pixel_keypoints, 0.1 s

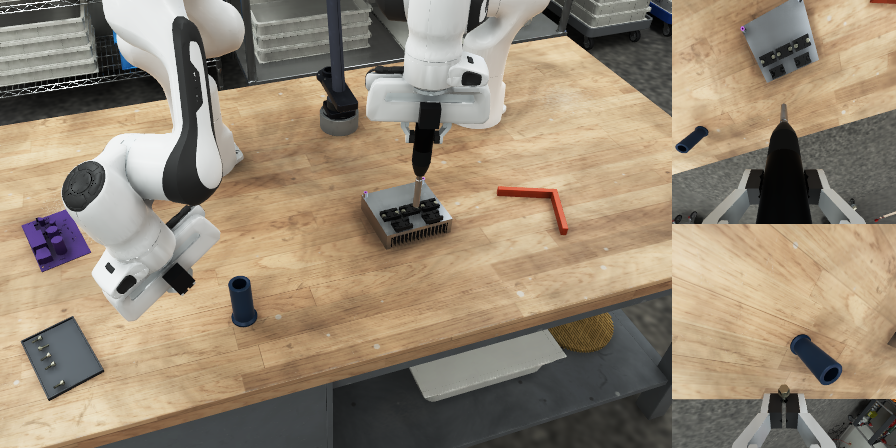R -255 101 1045, 28 55 79, 68 -70 24, 3. L 151 -151 1064, 0 76 65, 100 3 -3, 34. Camera 917, 0 -74 -68

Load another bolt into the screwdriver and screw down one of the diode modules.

R336522504370578509383563503 L592278491591375491579374490
